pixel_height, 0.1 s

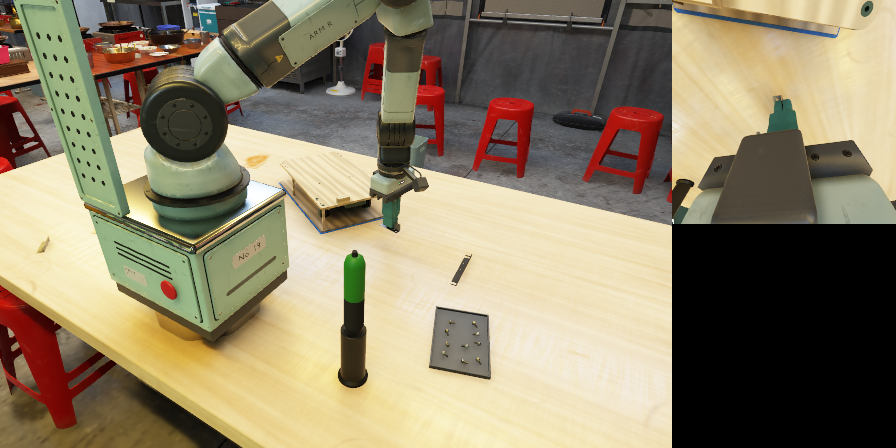R 121 526 892, 1 100 4, 73 -3 68, 0. Camera 579, 0 51 86, 100 1 0

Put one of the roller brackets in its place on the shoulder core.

R389215061504482497501
